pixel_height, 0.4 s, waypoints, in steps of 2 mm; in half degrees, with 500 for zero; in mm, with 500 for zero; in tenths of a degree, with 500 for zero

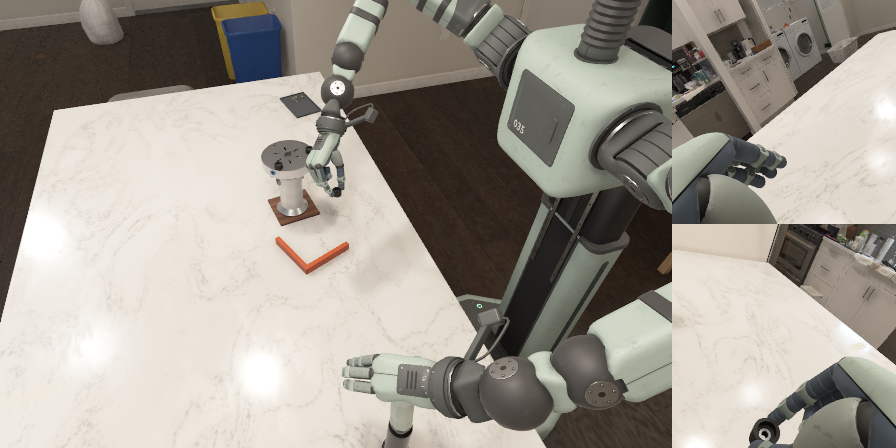R -6 630 746, 31 90 -31, -71 0 -71, 8, tips 14 23 105, 13 51 106, 6 37 56, -8 35 50. L 64 585 308, -13 89 44, 98 17 -7, 81, tips 13 9 104, 18 -86 105, 4 -88 105, -10 -88 102. Base. Camera 1613, 0 70 71, 100 1 0

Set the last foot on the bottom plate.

R293147497500516500492t501507499i501493497m500500501r500500500 L384370514t500501500i500498500m500500500r500500500 B500500500
